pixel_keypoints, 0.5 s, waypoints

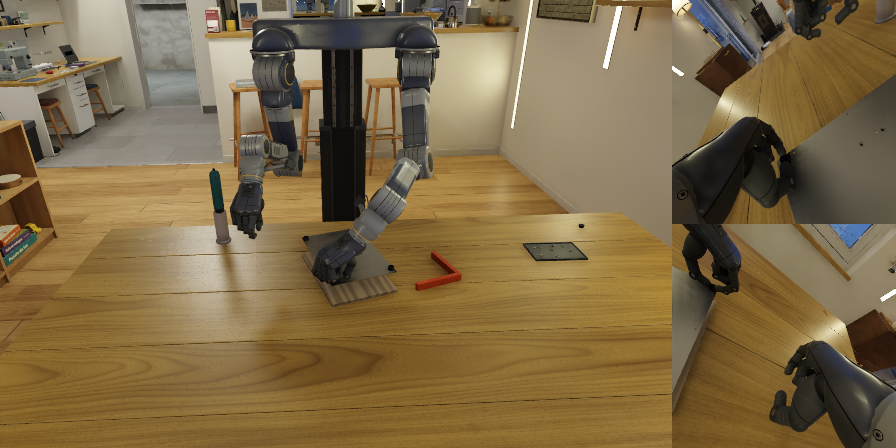R -212 29 1223, 1 90 44, -10 44 -89, 15, tips 17 26 107, 17 67 108, 6 44 74, -10 40 66, -22 39 60. L -8 141 1111, -4 88 47, 96 -9 25, 2, tips 18 -33 106, 19 -57 108, 7 -44 68, -10 -41 60, -21 -40 55. Base. Camera 677, -2 -90 -44

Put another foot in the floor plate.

R415453500421510503418521497t500500500i500501499m500500499r500500500l500500500 L498522500502585501489587499t500507500i499490500m500501506r500500505l500501504 B500500500
